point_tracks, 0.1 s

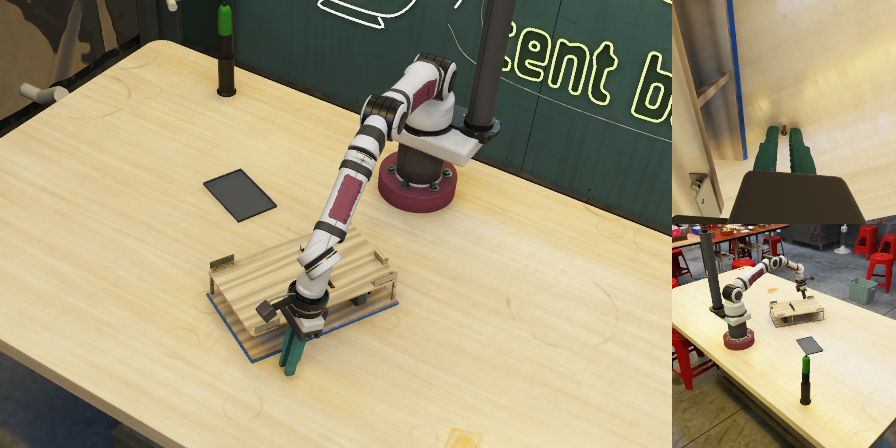R -85 247 1656, -24 79 57, 47 60 -64, 11. Camera 1301, 5 -75 -66
0: (301.5, 313.5, 1.588)
1: (282.8, 357.4, 1.666)
2: (290.5, 369.8, 1.646)

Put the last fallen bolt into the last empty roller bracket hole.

0: (301.4, 314.3, 1.590)
1: (282.8, 358.2, 1.668)
2: (290.4, 370.6, 1.648)
